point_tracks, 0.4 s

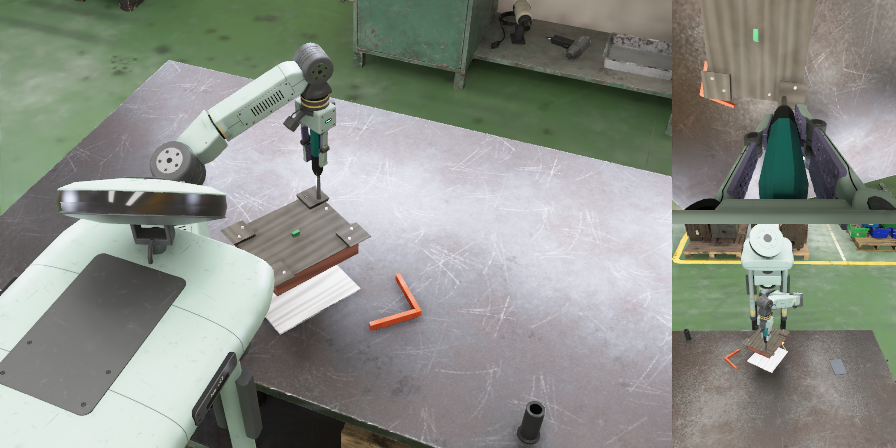R -44 -160 1798, 2 73 69, -68 -50 54, 27. Base. Camera 1448, -1 -73 -69
0: (314.6, 111.9, 1.715)
1: (323.1, 158.9, 1.785)
2: (309.8, 149.9, 1.810)
base: (0.000, 0.000, 0.000)

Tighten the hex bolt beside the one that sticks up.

0: (314.7, 112.9, 1.717)
1: (319.2, 157.3, 1.794)
2: (313.6, 153.4, 1.805)
